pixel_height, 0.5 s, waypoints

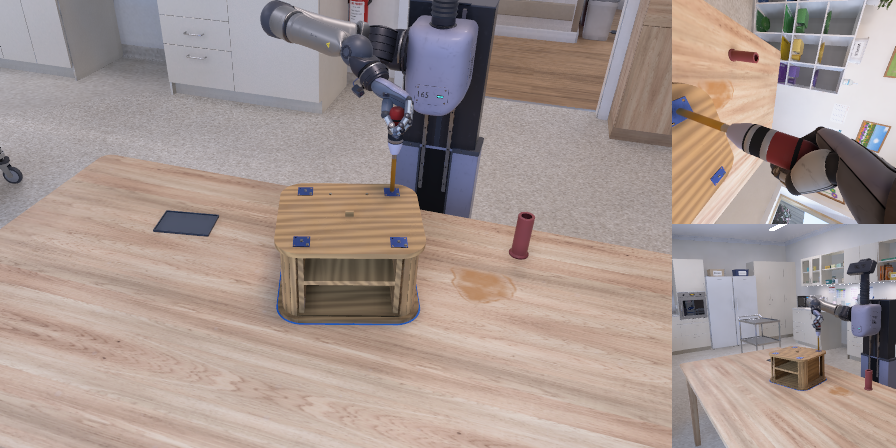R 128 560 1172, -10 68 -72, 99 -1 -14, 0, tips 13 40 101, 18 43 103, 6 41 103, -10 41 102. Base. Camera 912, 0 56 83, 100 -1 0

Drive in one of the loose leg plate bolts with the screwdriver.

R394134346500500500500t504522488i498475484m499493496r500500500 B500500500
